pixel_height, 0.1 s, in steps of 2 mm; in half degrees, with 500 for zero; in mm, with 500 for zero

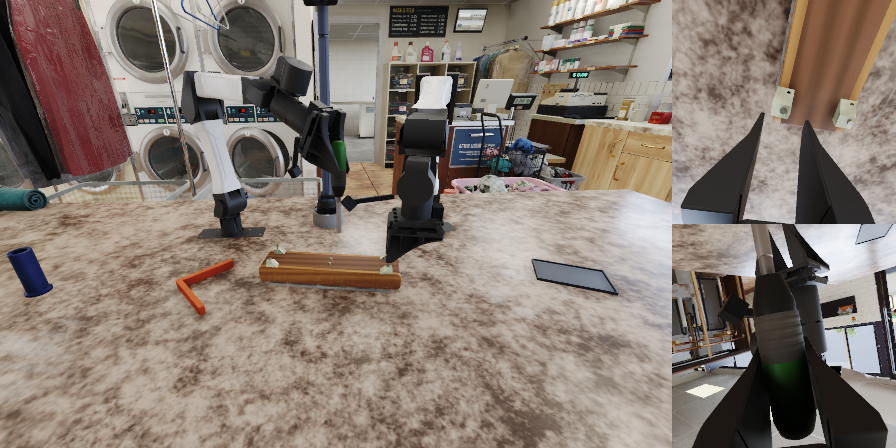R 7 153 612, 74 45 -50, 56 0 83, 33. L 108 314 547, -1 100 0, 13 0 99, 32. Camera 1167, 0 41 91, 100 1 0

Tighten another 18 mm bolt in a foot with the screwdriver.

R339169507500500500490 L388254425500500500500
